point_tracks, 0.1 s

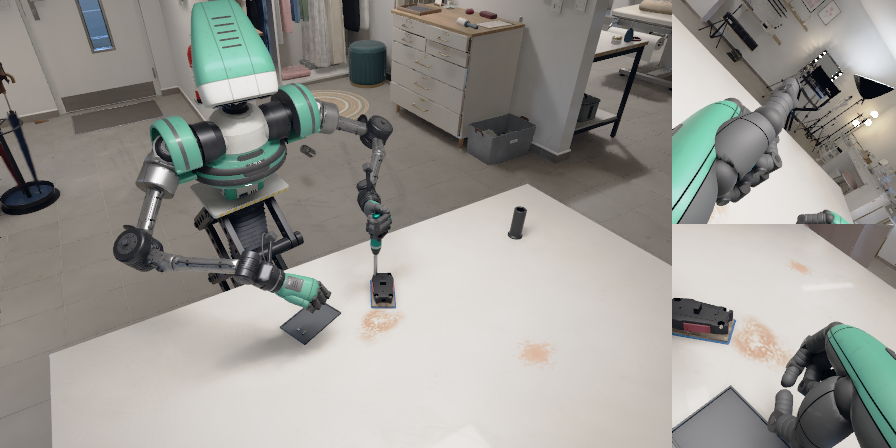R -52 198 1233, 27 54 80, 94 3 -34, 0, tips 18 38 105, 19 56 106, 7 44 73, -10 40 65, -21 39 58. L 76 16 1255, -55 50 -67, -83 -26 48, 0, tips 66 -94 80, 22 -37 66, 5 -35 67, -11 -29 60, -27 -37 70. Base. Camera 1738, -4 -82 -58
0: (299.7, 278.2, 1.138)
1: (311.5, 298.5, 1.236)
2: (318.5, 299.2, 1.230)
3: (0.018, 0.038, 0.105)
4: (0.019, 0.056, 0.106)
5: (0.007, 0.044, 0.073)
6: (-0.010, 0.040, 0.065)
7: (-0.021, 0.039, 0.058)
10: (385.2, 207.3, 1.335)
11: (360.4, 228.1, 1.260)
12: (367.0, 230.1, 1.250)
13: (0.066, -0.094, 0.080)
14: (0.022, -0.037, 0.066)
15: (0.005, -0.035, 0.067)
16: (-0.011, -0.029, 0.060)
17: (-0.027, -0.037, 0.070)
base: (0.000, 0.000, 0.000)

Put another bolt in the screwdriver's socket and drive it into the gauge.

0: (302.8, 277.7, 1.152)
1: (307.9, 303.0, 1.244)
2: (315.4, 302.7, 1.241)
3: (0.020, 0.050, 0.098)
4: (0.021, 0.045, 0.100)
5: (0.007, 0.044, 0.070)
6: (-0.010, 0.040, 0.062)
7: (-0.021, 0.039, 0.056)
10: (385.6, 204.4, 1.329)
11: (360.8, 225.0, 1.254)
12: (367.3, 227.0, 1.244)
13: (0.064, -0.095, 0.080)
14: (0.022, -0.038, 0.062)
15: (0.006, -0.037, 0.063)
16: (-0.011, -0.031, 0.056)
17: (-0.027, -0.037, 0.068)
